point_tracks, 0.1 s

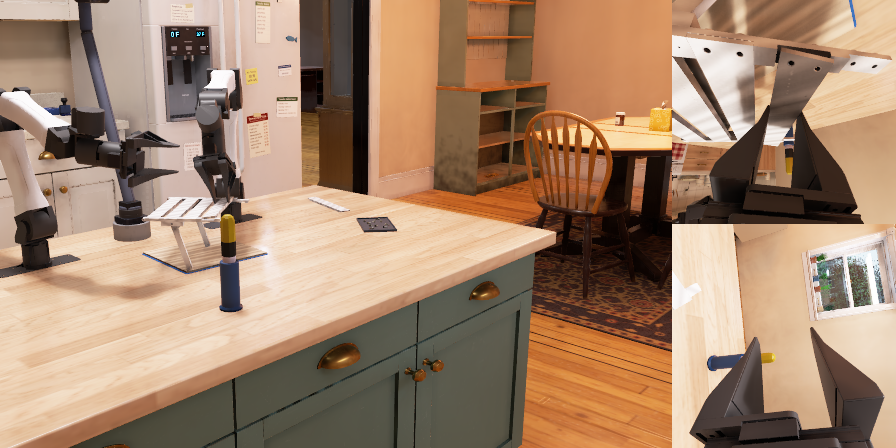R -357 -144 1616, 99 14 -7, 11 -95 -29, 55. L -286 -62 1837, 11 95 -28, 99 -13 -8, 30. Camera 548, 0 -97 -25
0: (120.0, 150.4, 1.625)
1: (171.9, 174.1, 1.627)
2: (173.5, 140.9, 1.605)
10: (217.7, 153.7, 1.871)
11: (230.3, 196.8, 1.835)
12: (210.9, 199.5, 1.839)

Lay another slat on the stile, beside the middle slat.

0: (120.0, 150.4, 1.625)
1: (171.9, 174.0, 1.627)
2: (173.5, 141.0, 1.605)
10: (217.8, 153.5, 1.873)
11: (228.5, 196.7, 1.837)
12: (212.9, 198.9, 1.840)
